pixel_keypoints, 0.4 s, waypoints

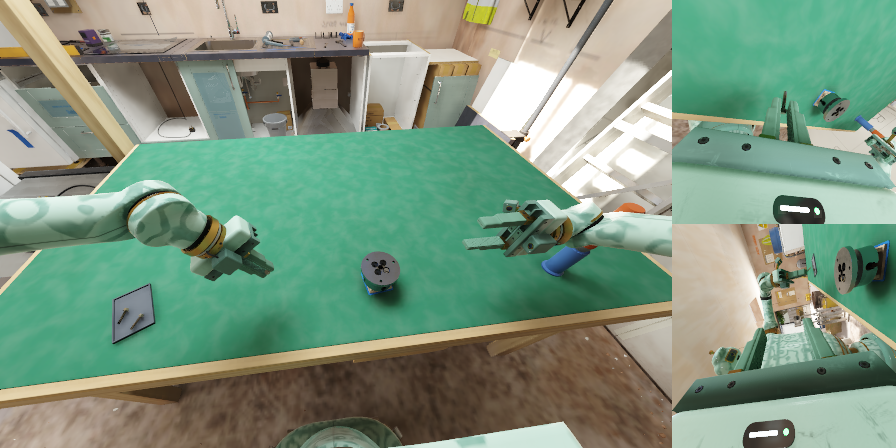R 264 19 415, -99 8 -9, -1 67 74, 52. L -148 92 462, 48 51 71, 77 -63 -7, 11. Base. Camera 521, 0 -67 -74

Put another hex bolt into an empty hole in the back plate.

R699506500650494500632531500 L464490571501545518495556500 B500500500
